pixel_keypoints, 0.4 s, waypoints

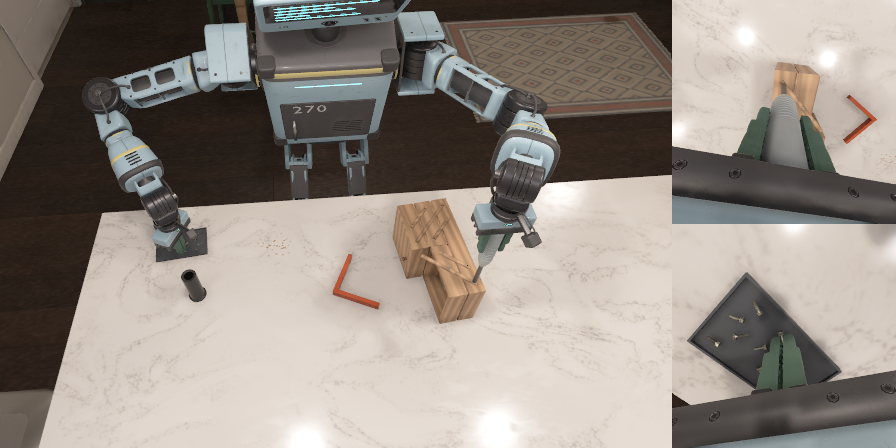R -453 72 1387, 1 60 80, -33 76 -57, 2. L 336 47 1031, 0 61 79, -100 7 -5, 32. Base. Camera 1166, -1 -60 -80

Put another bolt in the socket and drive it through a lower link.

R334498501346533499344537502 L668482504647533504656532503 B500499500
